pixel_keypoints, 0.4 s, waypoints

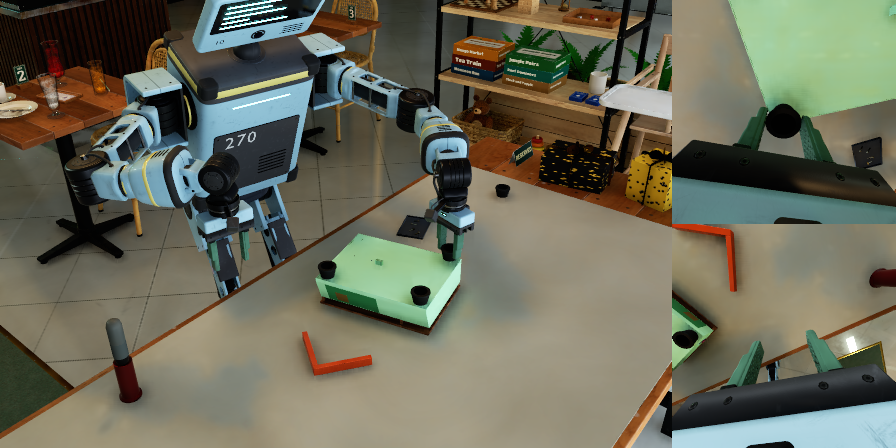R -230 77 1527, 3 86 50, -83 30 -47, 60. L 279 61 1726, 4 86 52, -56 -41 72, 45. Base. Camera 1060, -4 -86 -51

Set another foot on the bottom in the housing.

R388479500 L614477503604533501619548505 B500500500
